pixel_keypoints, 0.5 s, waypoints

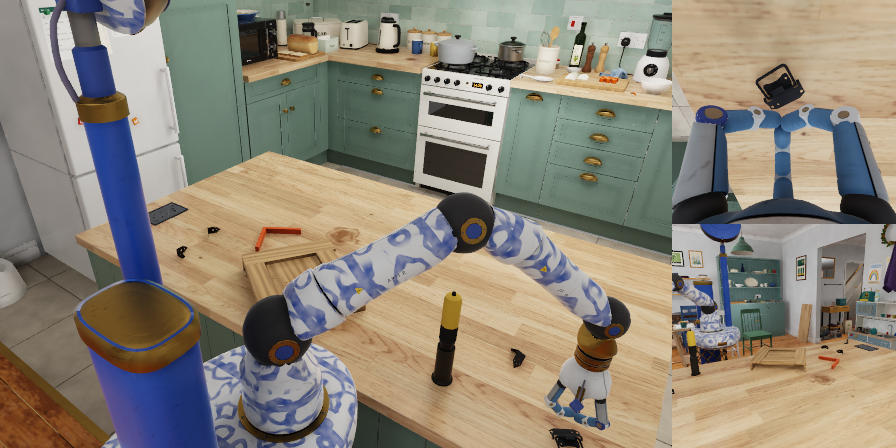R 468 382 987, 0 87 49, -43 -44 79, 1, tips 0 -12 130, 6 2 126, -7 2 125. Base. Camera 868, 0 -87 -49

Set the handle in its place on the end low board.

R749718507741794500727773513t500496502i508507507m492507507 B500500500
